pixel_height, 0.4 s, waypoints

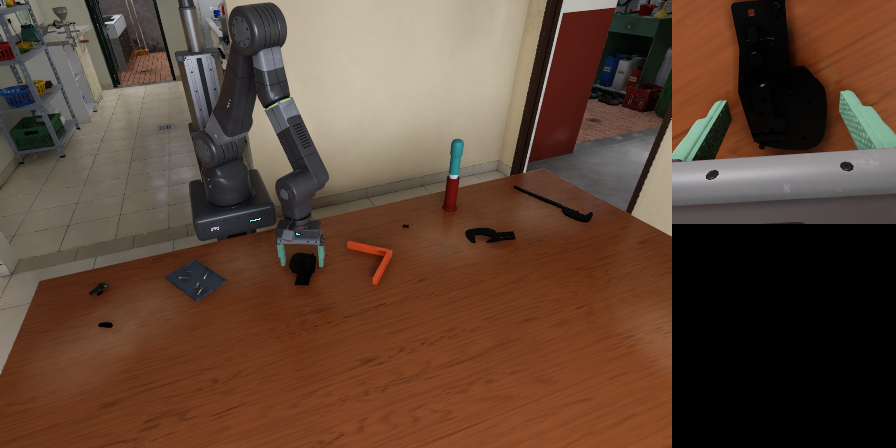R -122 680 863, -1 100 1, -100 -1 9, 94. Base. Camera 703, -2 55 84, 100 4 0

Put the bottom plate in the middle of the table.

R301263011 B500500500
